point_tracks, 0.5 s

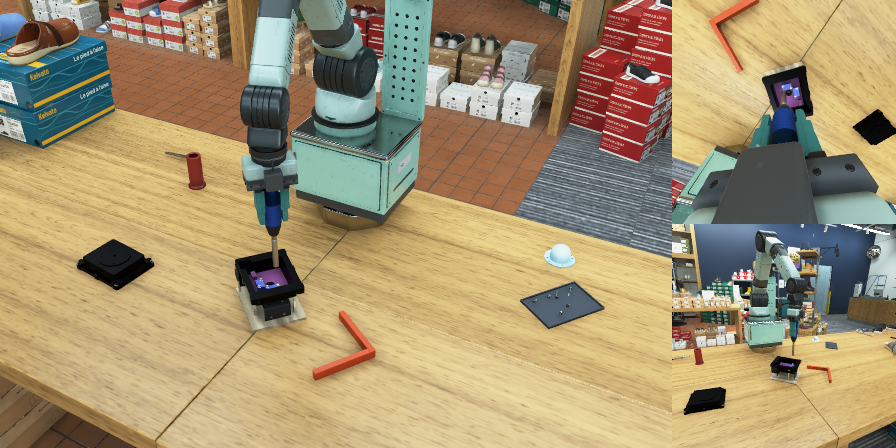R -122 -19 1302, 0 83 57, -96 16 -23, 33. Camera 973, 0 -82 -57
0: (268.0, 158.3, 1.234)
1: (285.2, 211.1, 1.308)
2: (257.9, 215.5, 1.296)

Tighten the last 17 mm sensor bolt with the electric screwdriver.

0: (268.0, 157.8, 1.234)
1: (277.0, 212.0, 1.304)
2: (266.2, 213.7, 1.299)
